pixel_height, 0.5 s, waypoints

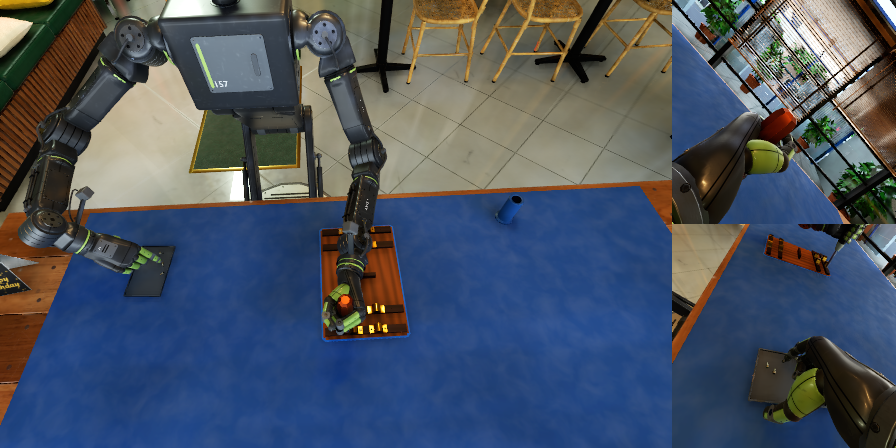R -538 782 406, -5 96 29, 94 14 -30, 53, tips 15 0 124, 15 93 125, 6 43 74, -10 40 66, -21 39 59. L -45 649 170, -73 -4 -68, -68 12 72, 0, tips 35 -64 102, 20 -38 68, 5 -36 68, -9 -32 64, -22 -30 62. Base. Camera 824, -2 85 53, 100 2 0

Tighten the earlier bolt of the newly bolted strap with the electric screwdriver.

R141253041500500500499t500500500m500500500r500500500l500500500 L321328184499496501500t500498499i501491489m500490491r499489489l500489486 B500500500
